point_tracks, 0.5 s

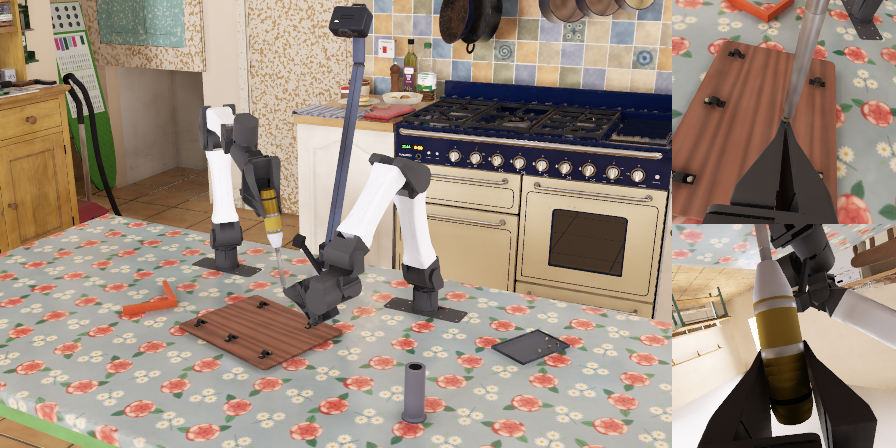R -143 -26 1814, 42 58 -69, 90 -21 37, 36. L -109 151 1842, -65 35 68, 66 -19 73, 1. Camera 1600, -1 -95 -32
0: (251.2, 181.3, 1.897)
1: (258.5, 213.7, 1.803)
2: (282.1, 208.4, 1.824)
10: (320.6, 273.9, 1.761)
11: (290.1, 288.9, 1.850)
12: (283.4, 291.4, 1.834)

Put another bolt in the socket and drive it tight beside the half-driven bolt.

0: (251.3, 181.3, 1.897)
1: (260.6, 213.2, 1.805)
2: (280.0, 208.9, 1.822)
10: (320.6, 273.8, 1.761)
11: (289.8, 288.7, 1.849)
12: (283.6, 291.0, 1.835)
